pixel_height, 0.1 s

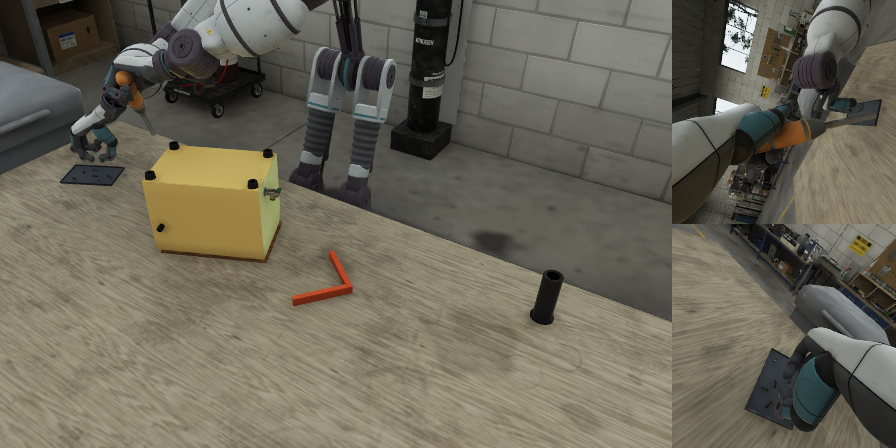R -655 801 1409, 1 100 -1, -99 1 15, 2, tips 24 41 133, 27 74 135, 8 54 93. L -503 555 1205, -61 73 -31, 71 34 -62, 0, tips 83 -118 98, 31 -43 95, 8 -42 80. Base. Camera 856, 0 58 81, 100 0 0

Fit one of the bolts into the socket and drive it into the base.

R098160054500500500501t500500500i500500500m500500500 L110109300501500499500t501501501i500500492m500495493 B500500500
